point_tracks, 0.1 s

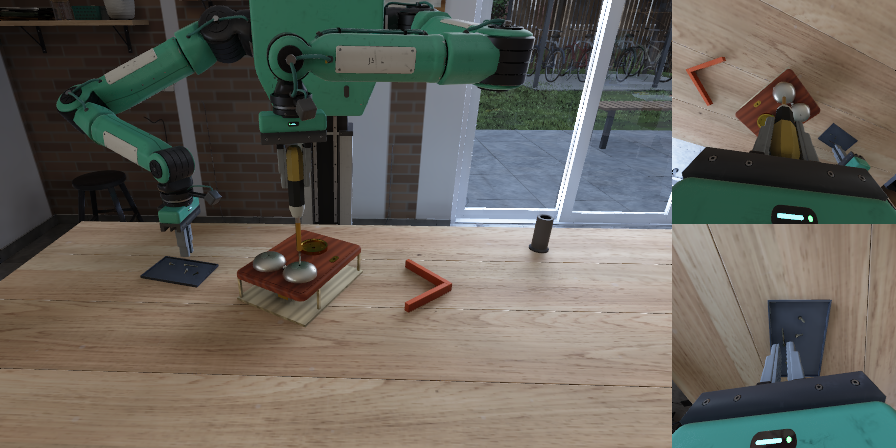R -352 61 1012, 0 90 43, -10 42 -90, 9. L -73 -80 777, 1 90 44, -99 8 -14, 28. Base. Camera 537, -1 -90 -43
0: (177.7, 201.5, 0.961)
1: (188.1, 245.8, 1.025)
2: (182.9, 251.7, 0.999)
10: (291.0, 111.8, 0.725)
11: (281.1, 179.8, 0.774)
12: (307.8, 178.1, 0.781)
base: (0.000, 0.000, 0.000)

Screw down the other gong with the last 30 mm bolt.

0: (178.8, 206.0, 0.966)
1: (190.1, 249.6, 1.031)
2: (184.0, 255.6, 1.004)
10: (291.0, 111.2, 0.724)
11: (289.0, 178.7, 0.776)
12: (300.0, 178.0, 0.778)
